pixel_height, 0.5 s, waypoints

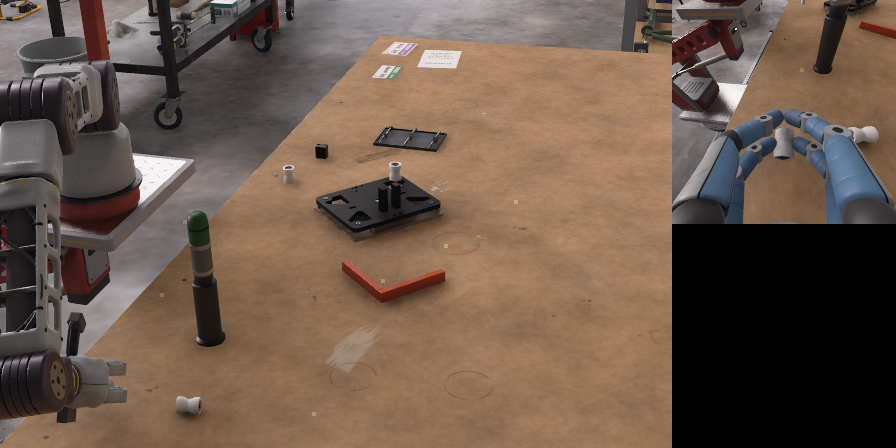R -367 865 1197, 11 57 81, 99 2 -15, 0, tips 18 -7 147, 18 8 147, -18 17 147, -18 -17 147. Base. Camera 928, -2 46 89, 100 4 0

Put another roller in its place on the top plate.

R169335083504514532501t500509495i500485492m500482493r500518493 B500500500
